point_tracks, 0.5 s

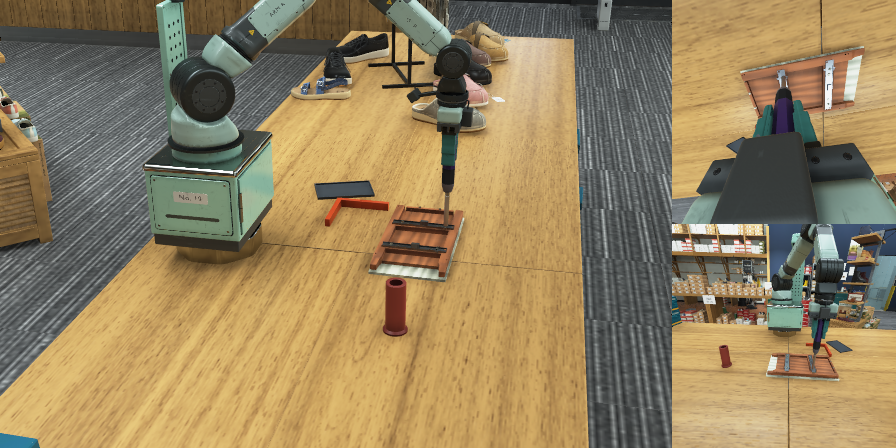R 252 -149 1952, 1 91 42, -25 41 -88, 27. Camera 901, -1 -90 -43
0: (450.9, 104.2, 1.902)
1: (449.7, 152.6, 1.973)
2: (446.7, 159.9, 1.931)

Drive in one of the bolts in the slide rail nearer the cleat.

0: (451.0, 105.7, 1.902)
1: (449.3, 155.9, 1.963)
2: (448.0, 159.1, 1.945)
